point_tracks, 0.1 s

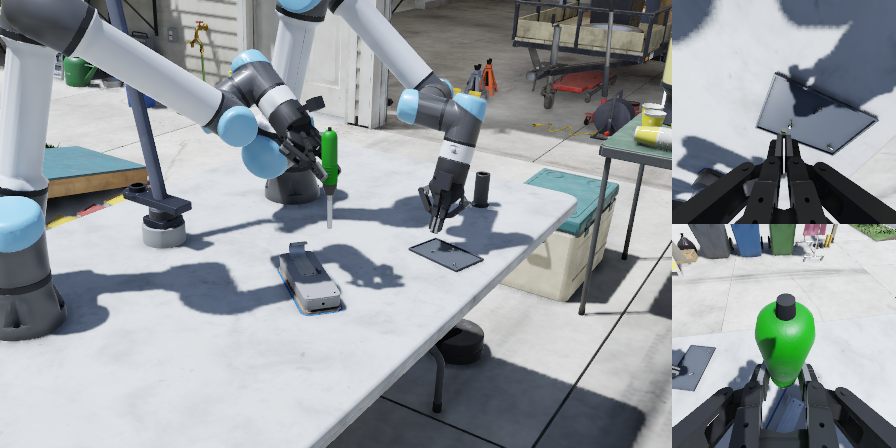R -22 -112 1508, 57 78 -26, -68 27 -69, 31. L 234 -3 1754, -25 95 17, 89 30 -36, 2. Camera 758, 2 -92 -40
0: (290.7, 121.7, 1.539)
1: (332.9, 163.9, 1.526)
2: (315.1, 169.5, 1.491)
10: (450.2, 171.6, 1.734)
11: (440.3, 223.0, 1.751)
12: (431.5, 220.2, 1.758)

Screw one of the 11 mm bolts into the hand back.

0: (290.6, 121.3, 1.539)
1: (331.1, 164.0, 1.523)
2: (316.8, 168.5, 1.494)
10: (449.1, 169.8, 1.733)
11: (437.8, 221.0, 1.747)
12: (429.5, 218.4, 1.751)
